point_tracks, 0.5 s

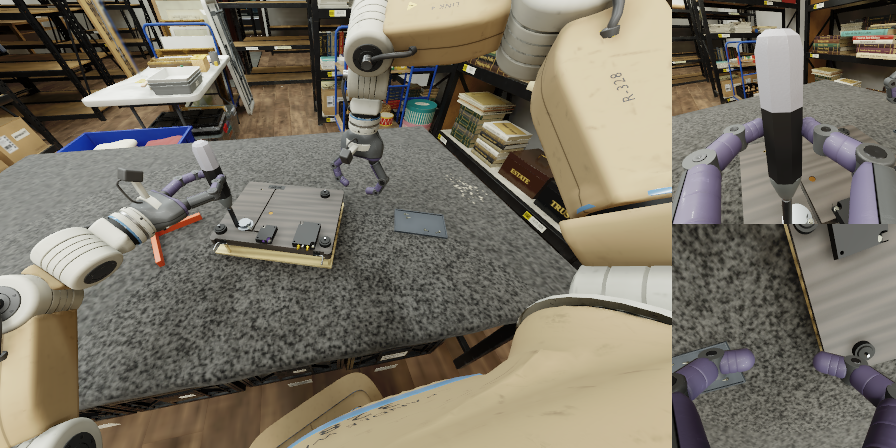R 51 -83 546, -2 70 71, -86 -37 34, 44, tips 0 -31 130, 0 30 131. L -260 -98 471, 43 -62 65, 90 30 -31, 25, tips 0 20 145, 0 -21 147. Base. Head -29 46. Camera 1245, 0 -70 -72
0: (361.0, 141.4, 0.460)
1: (367.9, 193.1, 0.535)
2: (344.3, 184.6, 0.557)
3: (0.000, -0.031, 0.130)
4: (0.000, 0.030, 0.131)
10: (157.1, 209.6, 0.393)
11: (219.3, 178.9, 0.464)
12: (203.6, 173.8, 0.478)
13: (0.000, 0.020, 0.145)
14: (0.000, -0.021, 0.147)
base: (0.000, 0.000, 0.000)
head: (-0.513, 0.796)

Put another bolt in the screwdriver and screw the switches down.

0: (361.0, 141.4, 0.461)
1: (367.9, 193.1, 0.535)
2: (344.3, 184.6, 0.557)
10: (156.4, 208.8, 0.392)
11: (216.4, 177.7, 0.466)
12: (206.0, 174.3, 0.475)
13: (0.000, -0.009, 0.130)
14: (0.000, 0.023, 0.121)
